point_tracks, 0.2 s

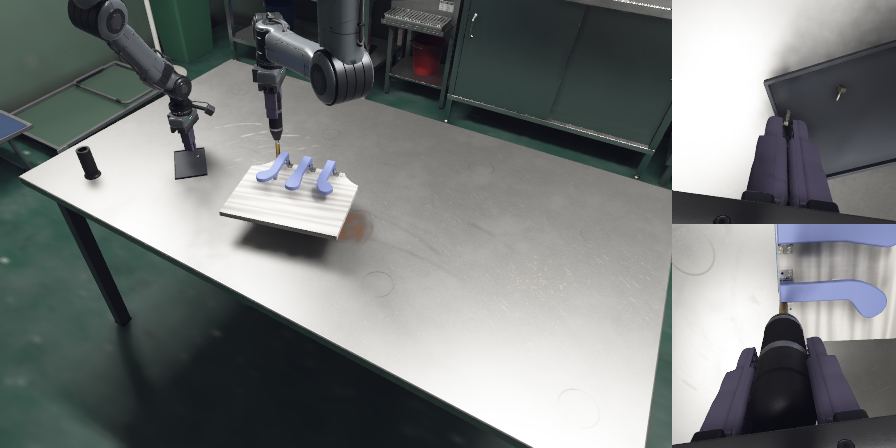R -161 -300 1276, -3 73 68, -14 67 -73, 36. L -467 -250 1565, -1 74 68, -23 66 -72, 6. Base. Camera 900, 1 -74 -68
0: (270.4, 64.5, 1.195)
1: (275.8, 103.1, 1.297)
2: (270.7, 113.7, 1.256)
10: (181.4, 111.5, 1.483)
11: (187.4, 147.0, 1.555)
12: (190.9, 142.7, 1.574)
base: (0.000, 0.000, 0.000)

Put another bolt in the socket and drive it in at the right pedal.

0: (270.0, 64.6, 1.195)
1: (273.9, 106.5, 1.283)
2: (272.1, 110.3, 1.269)
10: (181.3, 111.6, 1.483)
11: (187.6, 146.6, 1.558)
12: (190.4, 143.2, 1.572)
